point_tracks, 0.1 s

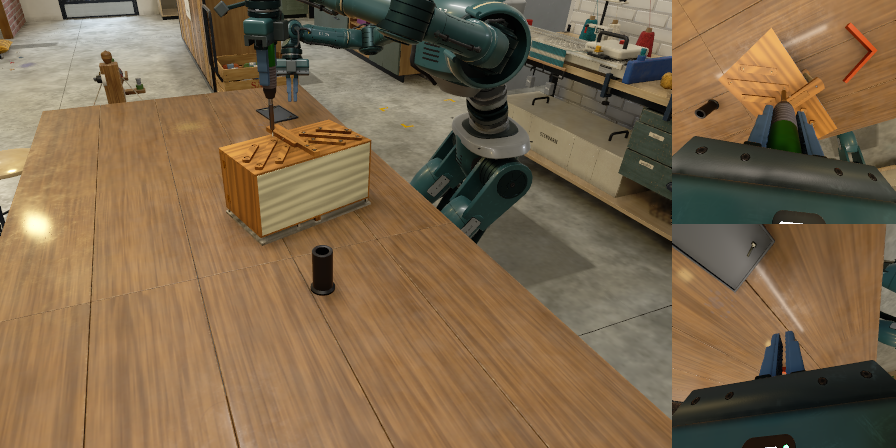R -143 -413 1621, 0 98 20, 100 -1 4, 7. L -143 -311 1044, -1 85 53, 24 -51 82, 31. Base. Camera 1373, 0 -85 -53
0: (290.7, 58.8, 1.597)
1: (287.5, 97.1, 1.621)
2: (295.5, 97.1, 1.622)
10: (263.1, 15.1, 0.980)
11: (271.3, 72.7, 1.065)
12: (262.9, 79.2, 1.023)
base: (0.000, 0.000, 0.000)

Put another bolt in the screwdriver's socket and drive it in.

0: (289.5, 60.6, 1.605)
1: (286.5, 98.6, 1.645)
2: (294.5, 98.7, 1.638)
10: (263.1, 14.4, 0.980)
11: (268.9, 73.9, 1.053)
12: (265.4, 76.6, 1.035)
